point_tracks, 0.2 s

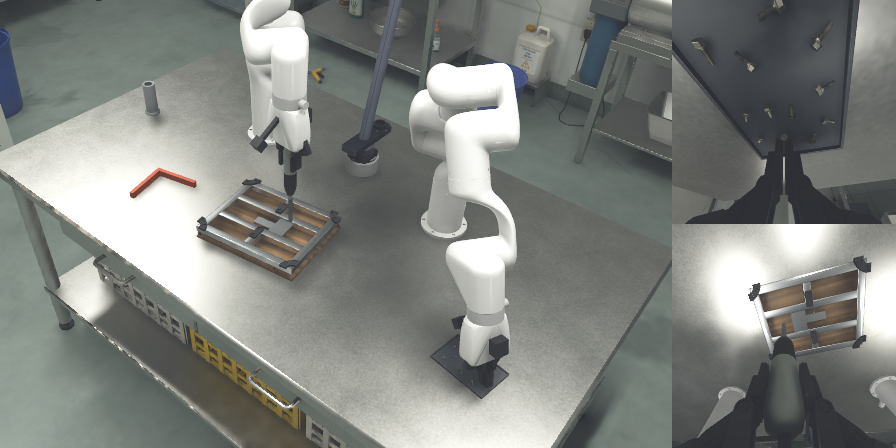R -108 -155 1606, -4 75 66, -72 -48 51, 31. L 320 322 1469, 9 90 43, 90 -27 35, 2. Camera 1989, 3 -75 -66
0: (288.6, 112.9, 1.526)
1: (296.5, 161.6, 1.593)
2: (281.5, 152.1, 1.619)
10: (484.6, 327.0, 1.418)
11: (488.8, 371.8, 1.473)
12: (480.4, 375.3, 1.466)

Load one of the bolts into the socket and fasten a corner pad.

0: (288.5, 112.5, 1.526)
1: (291.9, 158.3, 1.600)
2: (286.0, 154.6, 1.610)
10: (484.1, 323.9, 1.414)
11: (487.7, 368.9, 1.470)
12: (480.0, 372.1, 1.463)
